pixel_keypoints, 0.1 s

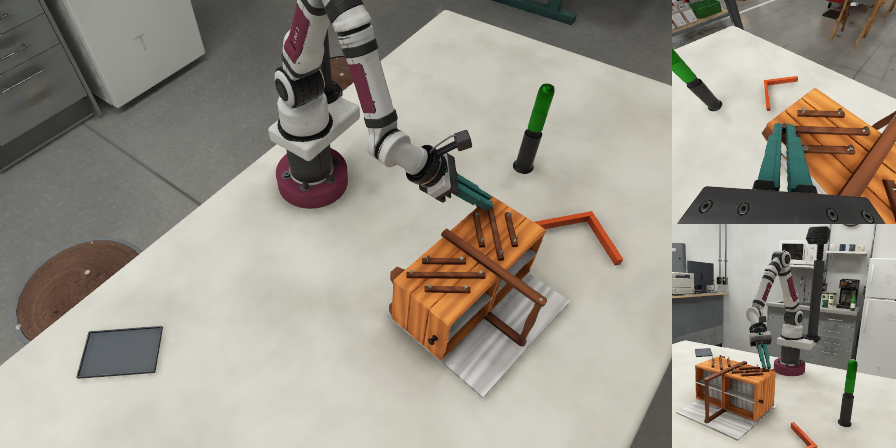R 279 -44 980, 79 35 50, -3 84 -55, 6. Camera 921, -6 -63 -78

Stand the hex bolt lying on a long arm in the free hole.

R605423498647457498648470501
